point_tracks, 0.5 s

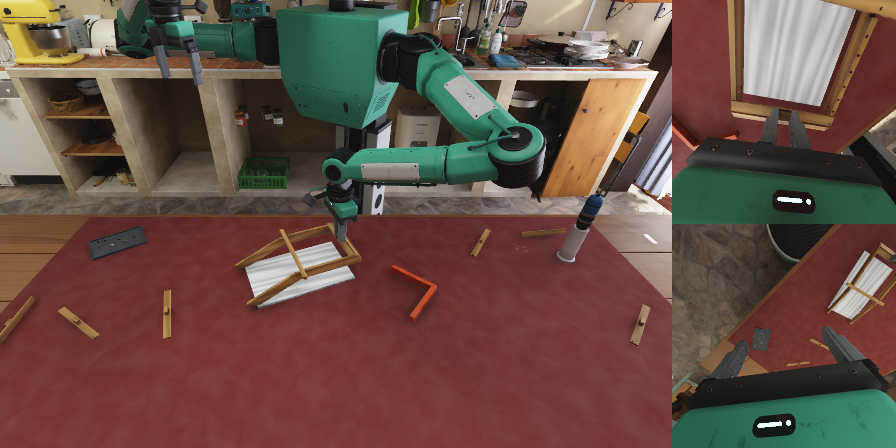R -387 -371 888, -1 80 60, 85 32 -41, 110. L 11 27 971, 0 80 60, -40 -55 73, 17. Base. Camera 700, 1 -80 -60
0: (167.0, 20.2, 0.816)
1: (163.4, 71.3, 0.915)
2: (198.4, 78.9, 0.861)
10: (339.1, 195.9, 0.899)
11: (336.2, 229.2, 0.985)
12: (341.7, 236.9, 0.958)
base: (0.000, 0.000, 0.000)

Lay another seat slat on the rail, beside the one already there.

0: (167.1, 20.2, 0.816)
1: (163.4, 71.3, 0.915)
2: (198.4, 78.9, 0.861)
10: (339.0, 193.9, 0.896)
11: (335.0, 226.0, 0.987)
12: (342.8, 236.7, 0.949)
